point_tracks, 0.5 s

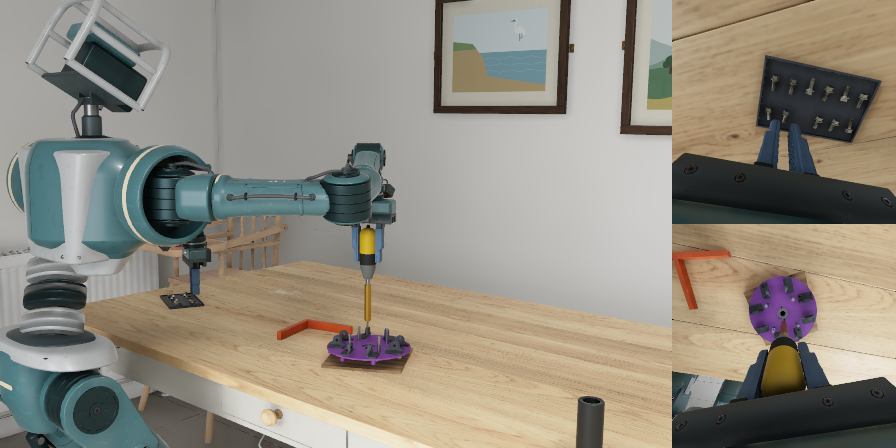R 68 68 1696, 0 99 14, 95 5 -32, 36. L -393 182 2223, 0 99 14, -36 -13 93, 12. Base. Camera 543, 0 -99 -14
0: (367.3, 198.8, 1.678)
1: (354.3, 254.2, 1.705)
2: (379.6, 255.8, 1.686)
10: (192.8, 245.9, 2.206)
11: (192.9, 287.2, 2.238)
12: (195.1, 289.6, 2.208)
base: (0.000, 0.000, 0.000)

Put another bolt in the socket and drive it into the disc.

0: (366.4, 214.3, 1.676)
1: (361.5, 270.0, 1.697)
2: (370.5, 270.7, 1.690)
